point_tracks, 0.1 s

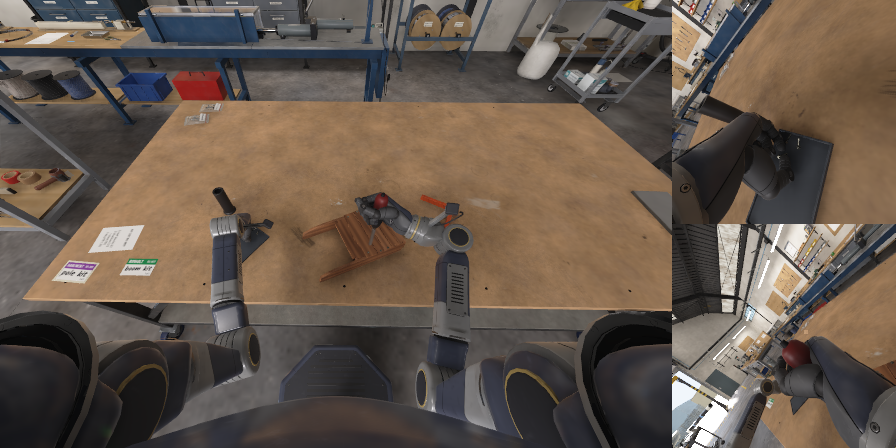R 40 -26 526, -97 17 -16, -23 -83 50, 0, tips 34 65 102, 20 39 67, 5 37 67, -9 32 63, -22 31 60. L -319 41 825, -10 59 80, 22 80 -56, 0, tips 17 -35 106, 19 -58 107, 6 -43 74, -10 -40 66, -21 -39 59. Base. Head 0 55. Camera 698, 0 -57 -82
0: (399.4, 203.6, 0.545)
1: (353.1, 215.4, 0.521)
2: (350.8, 208.5, 0.531)
3: (0.034, 0.065, 0.102)
4: (0.020, 0.039, 0.067)
5: (0.005, 0.037, 0.067)
6: (-0.009, 0.032, 0.063)
7: (-0.022, 0.031, 0.060)
10: (240.7, 213.8, 0.729)
11: (248.3, 236.3, 0.820)
12: (248.3, 231.8, 0.831)
13: (0.017, -0.035, 0.106)
14: (0.019, -0.058, 0.107)
15: (0.006, -0.043, 0.074)
16: (-0.010, -0.040, 0.066)
17: (-0.021, -0.039, 0.059)
base: (0.000, 0.000, 0.000)
head: (-0.001, 0.958)

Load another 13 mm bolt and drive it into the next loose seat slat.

0: (399.4, 203.3, 0.544)
1: (353.1, 215.2, 0.521)
2: (350.8, 208.3, 0.531)
3: (0.033, 0.069, 0.100)
4: (0.021, 0.046, 0.055)
5: (0.005, 0.043, 0.058)
6: (-0.011, 0.041, 0.055)
7: (-0.022, 0.040, 0.048)
10: (240.8, 214.4, 0.731)
11: (248.4, 237.0, 0.821)
12: (248.4, 232.3, 0.833)
14: (0.019, -0.059, 0.108)
15: (0.007, -0.044, 0.075)
16: (-0.010, -0.041, 0.065)
17: (-0.021, -0.039, 0.060)
